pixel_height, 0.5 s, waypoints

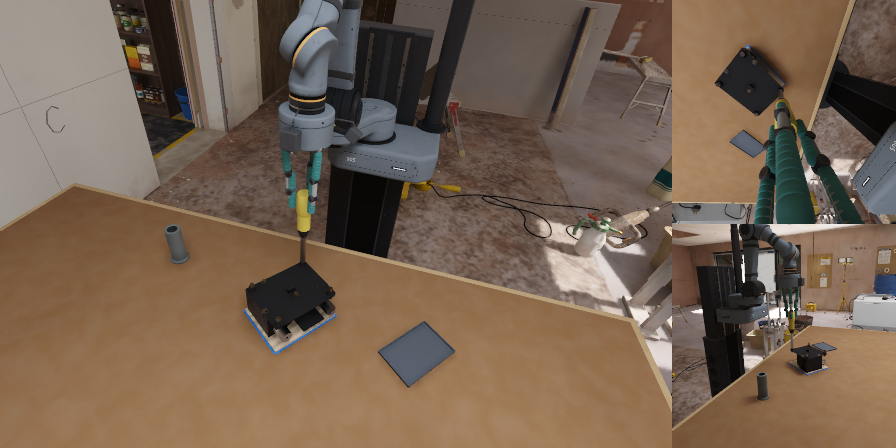R -33 435 609, 0 100 -2, -61 1 80, 34. Base. Camera 704, 5 63 78, 100 -8 0

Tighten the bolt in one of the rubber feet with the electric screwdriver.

R303202263500500500466 B500500500
